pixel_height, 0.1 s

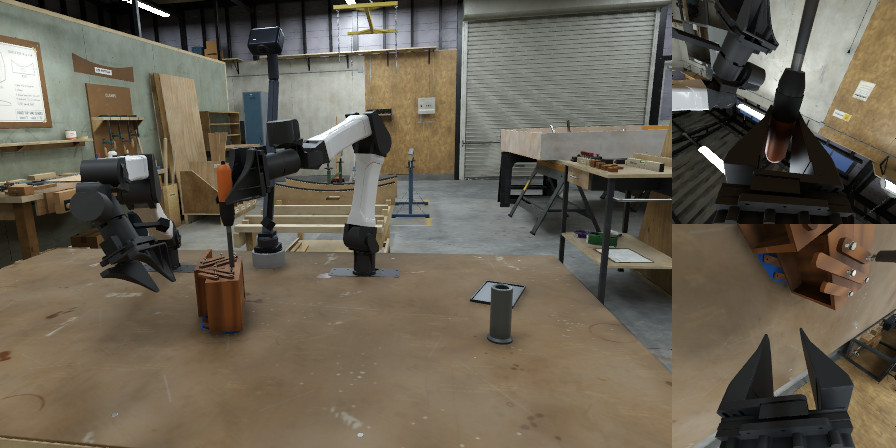R -359 304 906, 49 85 -18, 86 -51 -8, 40. L -228 147 942, -66 10 -75, 75 1 -66, 29. Camera 419, -1 21 98, 100 3 0

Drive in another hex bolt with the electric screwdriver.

R162281116500500500500 L225199272500500500490
